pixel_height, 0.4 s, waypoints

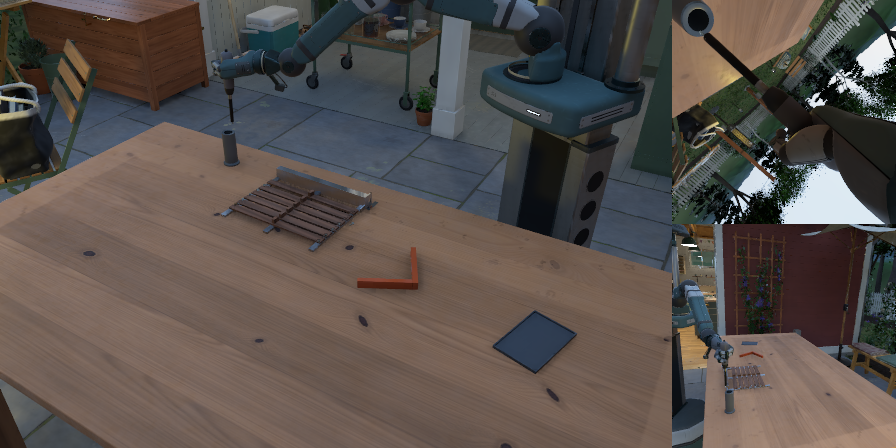R -341 595 1711, -64 4 77, -77 6 -64, 0, tips 35 64 102, 20 38 67, 6 36 69. Base. Camera 880, -1 55 83, 100 1 0

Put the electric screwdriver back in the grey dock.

R214063283500499500500t500502499i500507490m500508490 B500500500
